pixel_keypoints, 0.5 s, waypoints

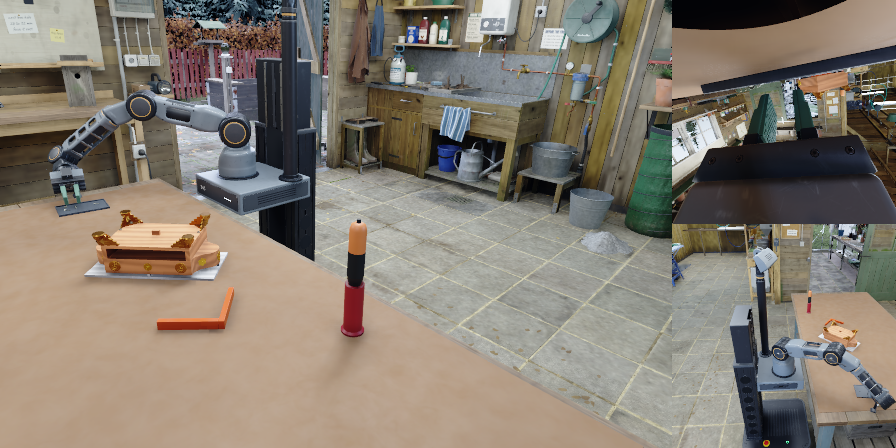R -863 -85 1461, 44 76 -48, 85 -19 49, 23. Base. Camera 549, 3 -92 -39

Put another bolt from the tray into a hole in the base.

R232422502231462504243460500 B500500500
